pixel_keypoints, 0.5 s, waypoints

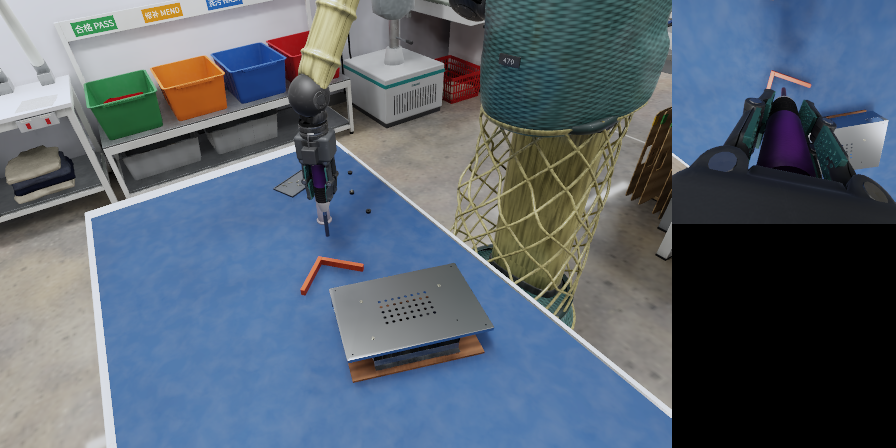R -34 -84 1035, 9 79 61, 95 12 -29, 34. Base. Camera 831, -9 -78 -61

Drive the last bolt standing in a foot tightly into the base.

R486360576488418579494430564 B500500500
